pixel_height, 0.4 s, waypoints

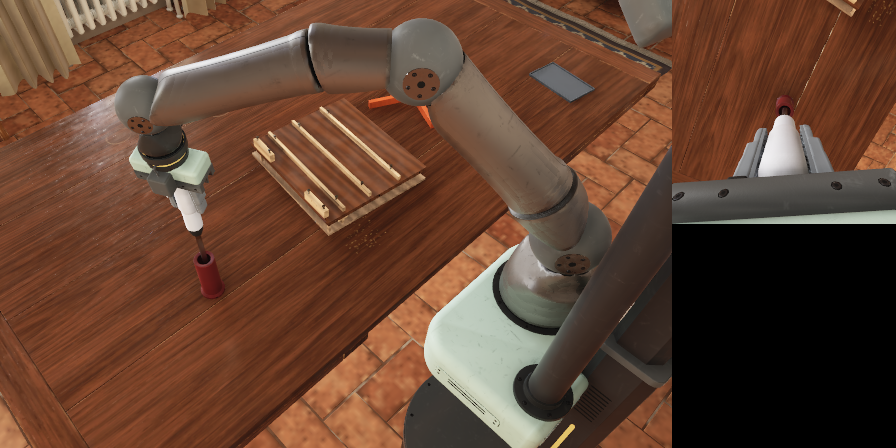R -245 705 628, 3 99 12, 95 0 -31, 34. Base. Camera 963, 0 77 63, 100 0 0

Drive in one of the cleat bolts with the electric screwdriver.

R183187289500500500490
